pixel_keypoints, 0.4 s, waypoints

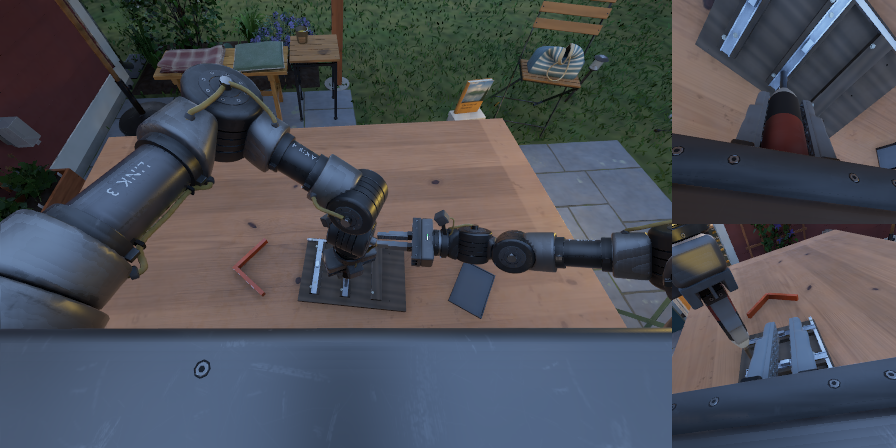R 116 40 651, -96 -4 26, 17 -85 50, 13. L 28 117 648, 0 49 87, 94 -30 17, 31. Base. Head 0 60. Camera 765, 0 -50 -87

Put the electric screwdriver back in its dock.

R595526501544531501545514501 L512541508515566504505572510 E501500
